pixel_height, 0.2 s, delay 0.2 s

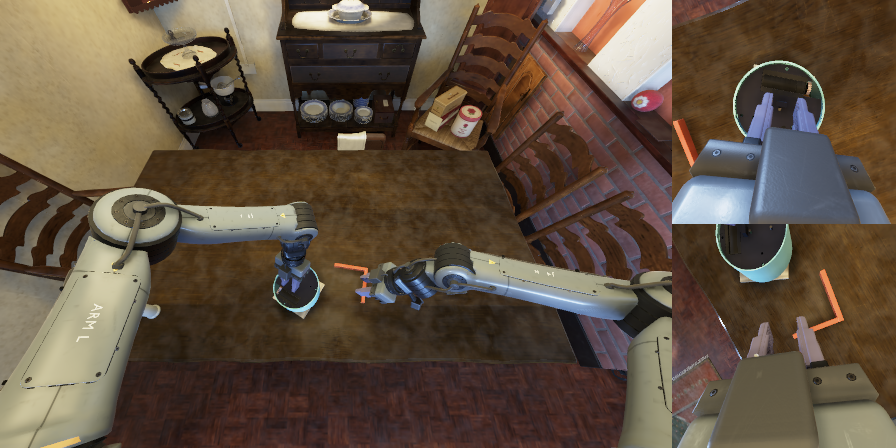R 83 681 153, -52 85 11, 37 11 92, 34. L -147 728 170, -19 91 -37, -86 3 50, 30. Base. Head 0 62. Camera 877, 0 88 47, 100 0 0

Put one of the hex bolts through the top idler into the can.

R390281159490510485500 L288280179500500500500
